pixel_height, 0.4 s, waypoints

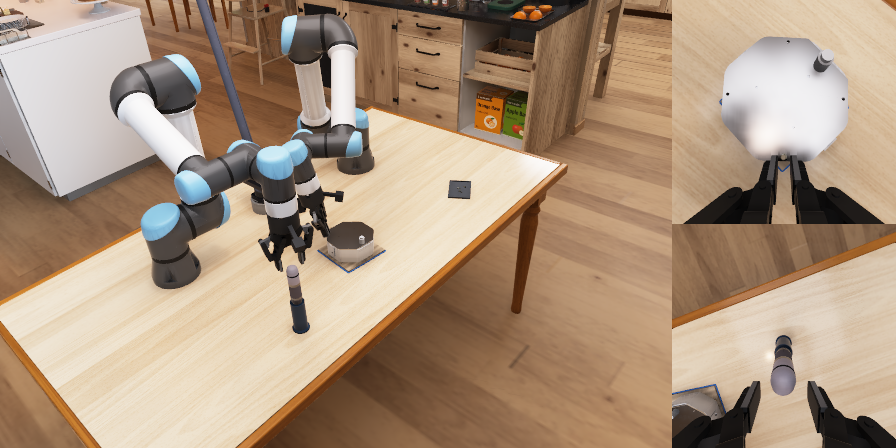R -180 855 1072, 0 100 0, -90 0 -44, 50. L -113 1005 1404, 24 97 -4, -6 -2 -100, 13. Camera 1093, -4 58 82, 100 8 0

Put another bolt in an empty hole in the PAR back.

R289258238 L330215125500486502500
